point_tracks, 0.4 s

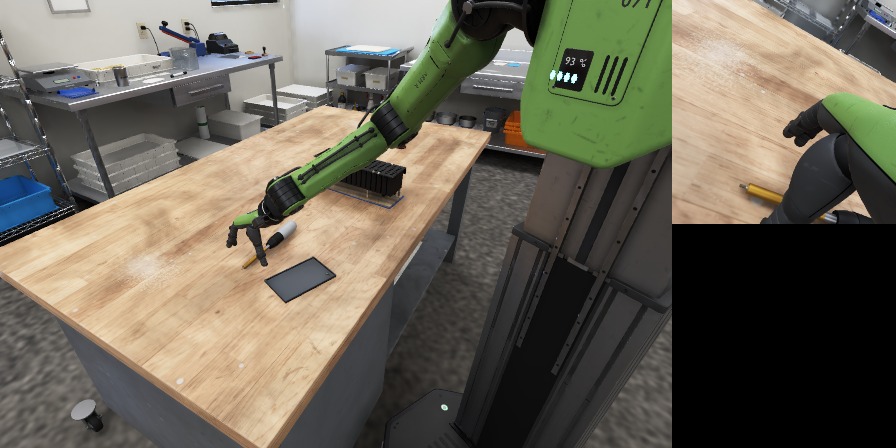R -224 71 942, -13 86 49, -80 -39 46, 96, tips 15 -12 123, 24 106 124, 6 106 125, -10 40 66. Base. Camera 606, 0 -84 -54
0: (247.2, 209.4, 0.883)
1: (262.7, 261.0, 0.915)
2: (231.1, 241.6, 0.969)
3: (0.015, -0.012, 0.123)
4: (0.024, 0.106, 0.124)
5: (0.006, 0.106, 0.125)
6: (-0.010, 0.040, 0.066)
base: (0.000, 0.000, 0.000)

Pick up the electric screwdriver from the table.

0: (246.7, 205.3, 0.877)
1: (262.4, 257.3, 0.909)
2: (230.7, 238.2, 0.963)
5: (0.006, 0.107, 0.125)
